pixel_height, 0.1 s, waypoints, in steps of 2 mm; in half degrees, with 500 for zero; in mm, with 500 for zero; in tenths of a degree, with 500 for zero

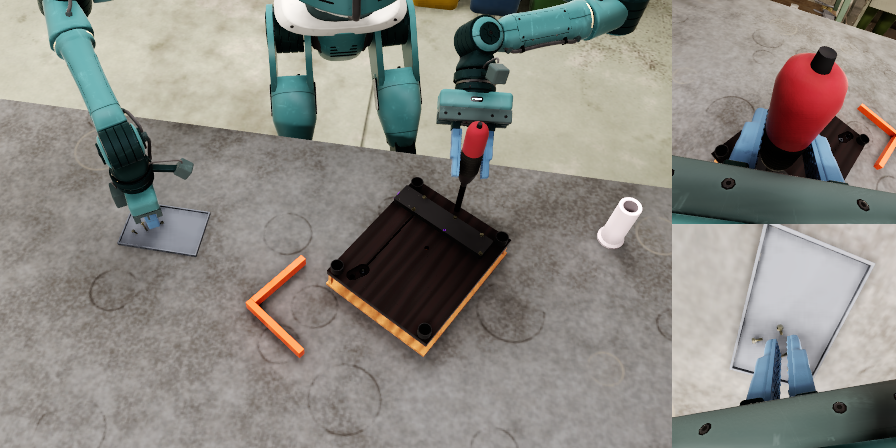R -330 1039 679, 0 100 1, 38 0 -93, 9. L 213 850 646, -7 50 -86, -100 0 8, 34. Base. Camera 1830, 0 84 54, 100 0 0

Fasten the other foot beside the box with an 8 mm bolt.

R152220389499500499501 L469169490500501500476 B500500500
